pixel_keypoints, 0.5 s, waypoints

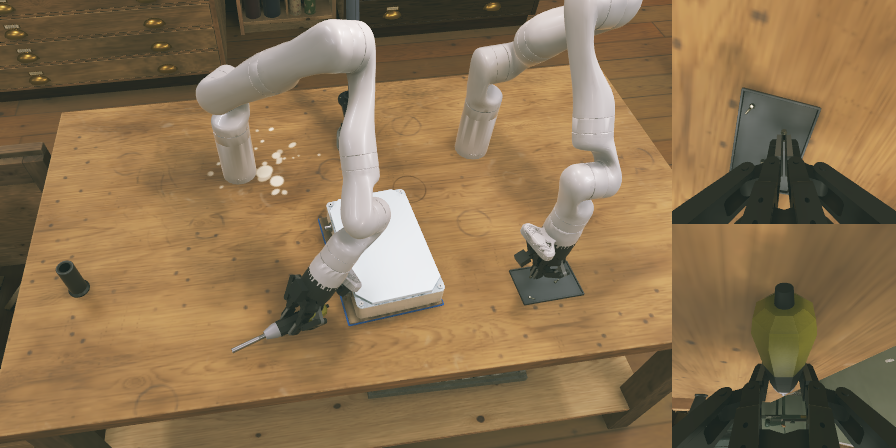R -94 208 1208, -49 71 50, 47 70 -54, 32. L 468 106 1289, -3 60 80, -43 -73 54, 2. Camera 1131, 0 -61 -79

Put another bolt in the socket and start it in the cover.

R475531403461588417464598430 L712504516678546505681554508
